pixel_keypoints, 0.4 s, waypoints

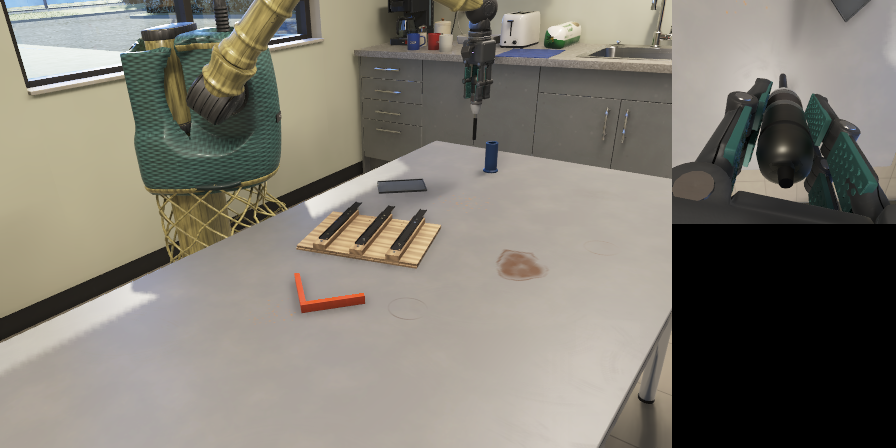R 414 -388 1573, 6 90 44, -51 -35 79, 33. Base. Camera 1374, -6 -91 -42

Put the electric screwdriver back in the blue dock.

R660241553664303557651300546 B500500500
